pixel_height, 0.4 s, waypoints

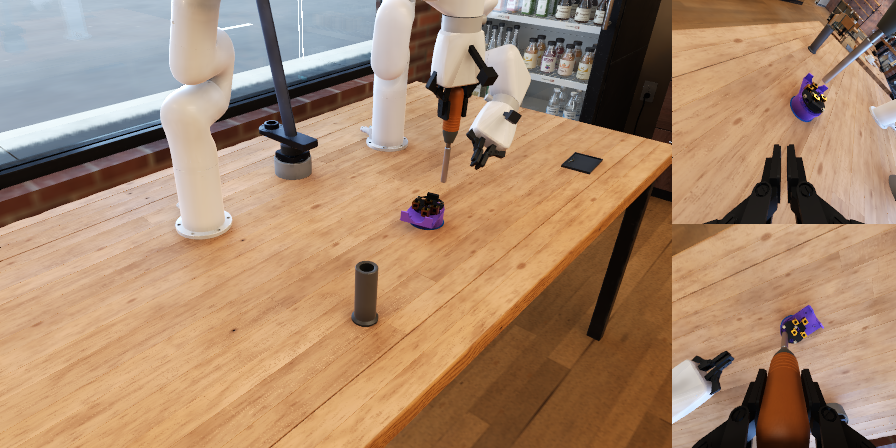R 241 369 1091, 1 100 -1, -90 0 -44, 35. L 352 549 1231, -45 53 -72, -85 -51 15, 6. Camera 645, 0 51 86, 100 0 0

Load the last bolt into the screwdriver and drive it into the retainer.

R452104277500500500465 L506151093543471530502
